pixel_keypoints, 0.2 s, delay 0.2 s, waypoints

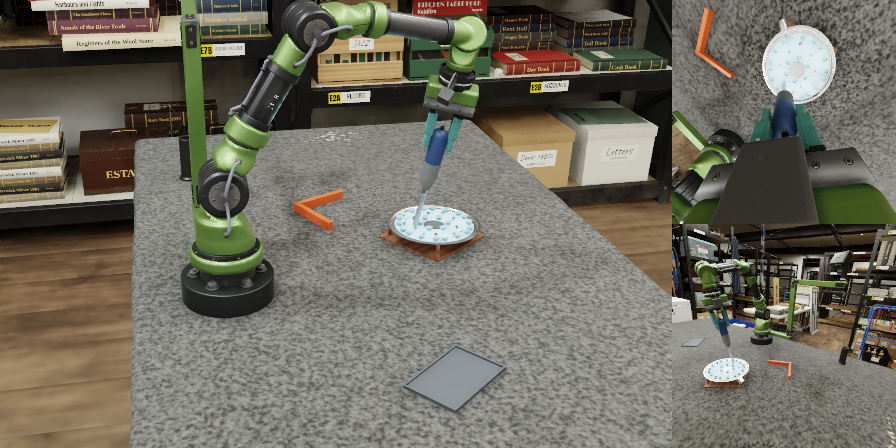R 199 -161 1603, -18 81 56, 97 23 -3, 34. Camera 1534, 1 -90 -43

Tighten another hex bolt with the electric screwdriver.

R621296496599376497609380497
